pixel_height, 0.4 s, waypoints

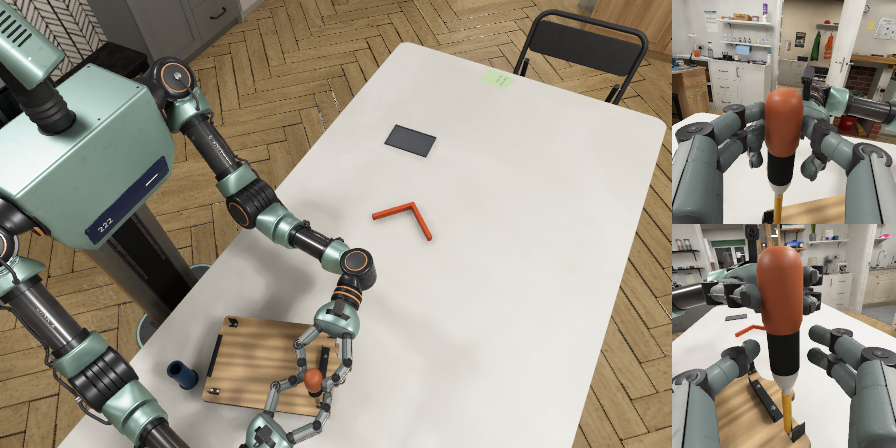R -90 870 206, 67 2 75, 75 2 -67, 44, tips 0 -31 145, 12 30 147, -12 30 146. L -82 823 218, -37 0 -93, -93 -4 37, 27, tips 0 22 144, 12 -23 146, -12 -23 146. Base. Camera 1088, -4 83 56, 100 5 0

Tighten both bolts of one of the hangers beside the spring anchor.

R314389217500500500501t500500500i500501500 L316377265500500500485t500468485i500525489m500525490 B500500500
